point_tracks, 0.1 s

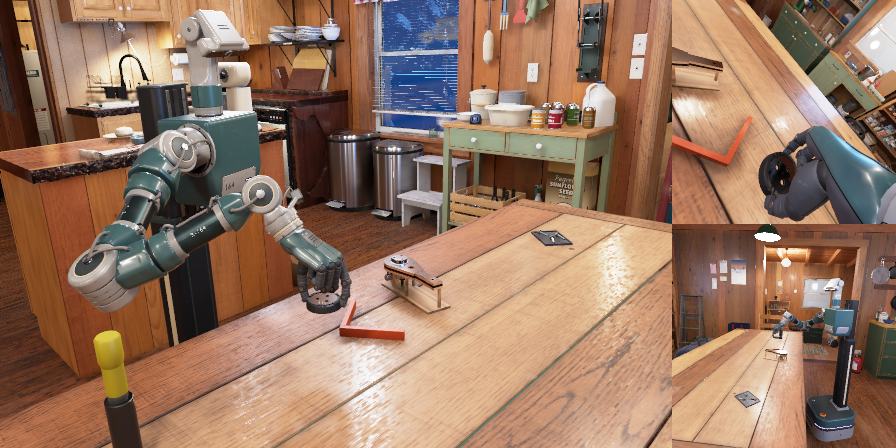R -22 138 1023, 4 95 29, 93 7 -36, 40, tips 15 9 124, 15 84 125, 7 45 63, -10 43 56, -22 42 51. Base. Camera 558, -4 -95 -30
0: (320.1, 236.0, 0.987)
1: (308.7, 294.9, 1.034)
2: (338.4, 298.8, 1.012)
3: (0.015, 0.009, 0.124)
4: (0.015, 0.084, 0.125)
5: (0.007, 0.045, 0.063)
6: (-0.010, 0.043, 0.056)
7: (-0.022, 0.042, 0.051)
base: (0.000, 0.000, 0.000)

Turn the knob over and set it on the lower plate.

0: (333.6, 223.0, 1.011)
1: (325.4, 281.5, 1.054)
2: (347.4, 284.1, 1.038)
3: (0.017, 0.030, 0.122)
4: (0.017, 0.063, 0.123)
5: (0.007, 0.045, 0.062)
6: (-0.010, 0.043, 0.055)
7: (-0.021, 0.042, 0.051)
